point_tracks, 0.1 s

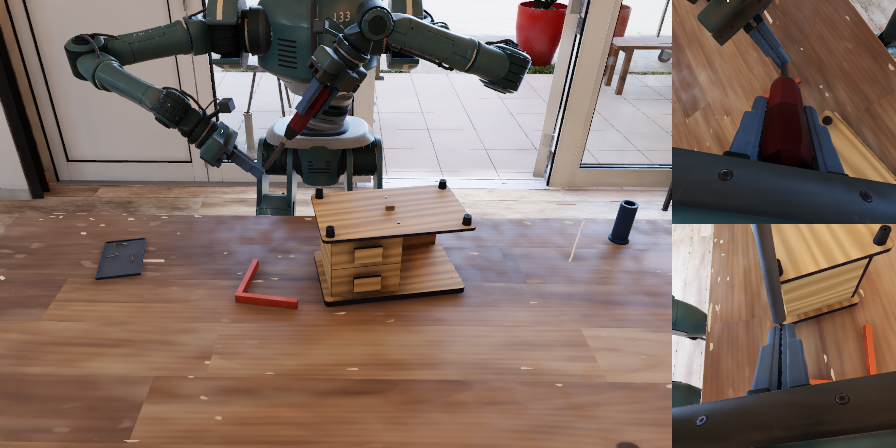R -164 -110 1170, 76 56 33, 4 47 -88, 1. L -53 -225 1097, -58 69 43, 63 5 77, 31. Base. Camera 753, 0 -85 -53
0: (208.7, 135.6, 1.131)
1: (257.2, 168.5, 1.179)
2: (256.3, 172.2, 1.161)
10: (344.3, 58.5, 1.046)
11: (316.8, 111.1, 1.117)
12: (299.4, 105.7, 1.078)
base: (0.000, 0.000, 0.000)

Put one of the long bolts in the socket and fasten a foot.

0: (208.5, 135.1, 1.133)
1: (257.0, 167.9, 1.181)
2: (255.8, 171.9, 1.163)
10: (343.7, 57.5, 1.044)
11: (312.0, 109.8, 1.101)
12: (303.6, 105.0, 1.092)
